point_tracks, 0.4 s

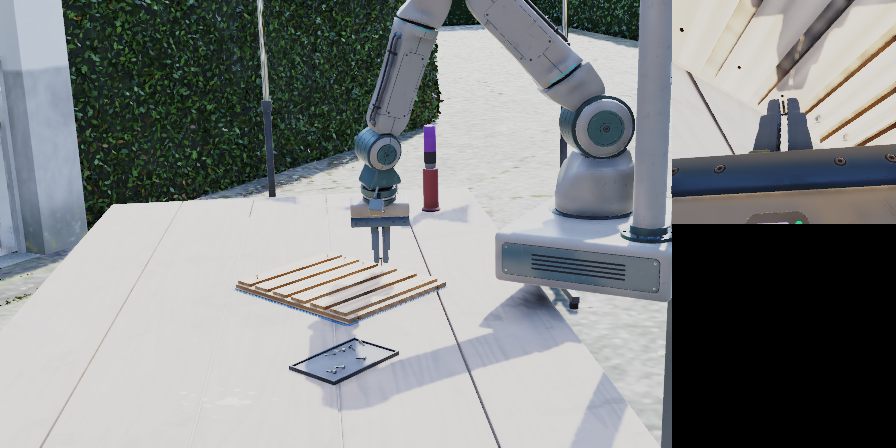R 88 62 1847, 5 90 43, -100 4 3, 6. Base. Camera 574, -4 -97 -25
0: (378.5, 198.6, 1.795)
1: (386.9, 254.6, 1.846)
2: (373.5, 255.0, 1.847)
base: (0.000, 0.000, 0.000)

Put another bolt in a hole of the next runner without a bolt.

0: (378.5, 204.4, 1.795)
1: (385.4, 260.1, 1.847)
2: (375.1, 260.4, 1.848)
